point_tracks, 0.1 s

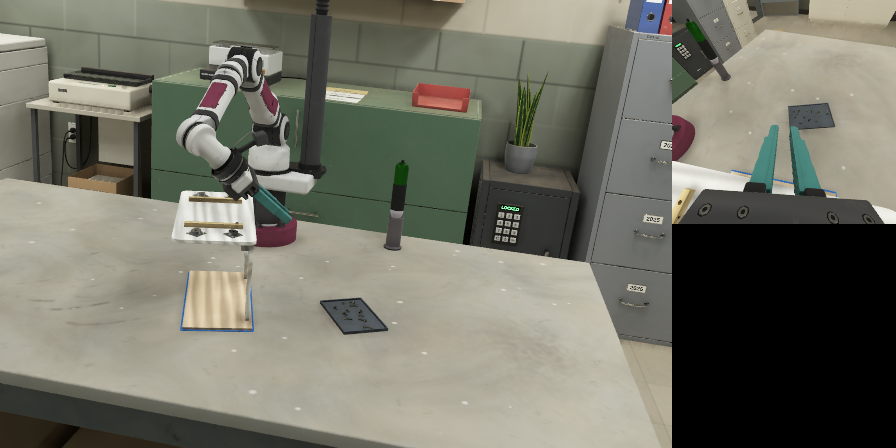R -105 -19 1487, 63 58 51, 23 48 -84, 16. Camera 669, 9 -94 -32
0: (241.5, 176.9, 1.426)
1: (281.4, 209.4, 1.503)
2: (284.5, 217.8, 1.472)

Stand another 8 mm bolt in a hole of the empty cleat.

0: (258.1, 185.4, 1.436)
1: (288.9, 220.5, 1.520)
2: (293.4, 229.2, 1.491)
